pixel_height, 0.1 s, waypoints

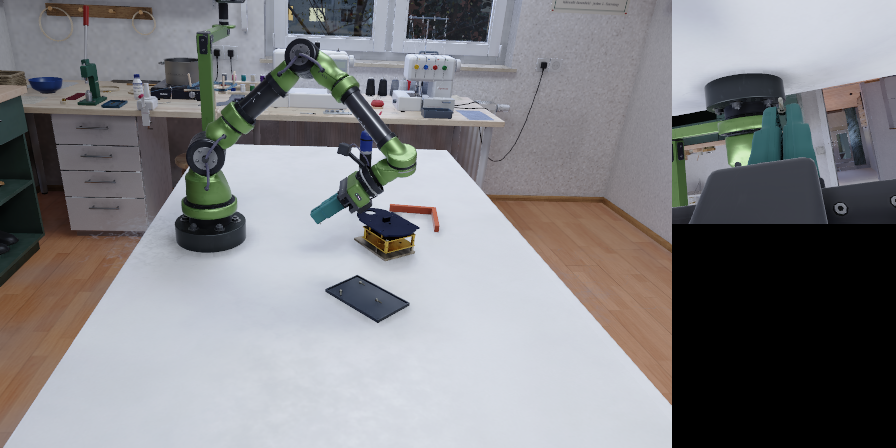R -20 452 1064, -79 62 4, -4 1 -100, 6. Camera 571, 2 41 91, 100 -4 0

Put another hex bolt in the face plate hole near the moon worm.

R317211122501517506494
